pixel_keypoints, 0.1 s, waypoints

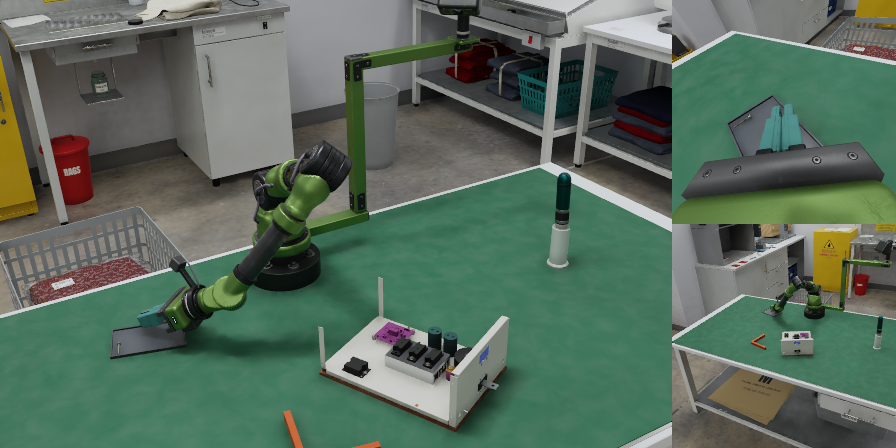R -386 193 1560, -84 28 46, 31 -45 84, 5. Camera 905, -4 -89 -46

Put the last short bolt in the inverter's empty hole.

R356615496308641495317629498
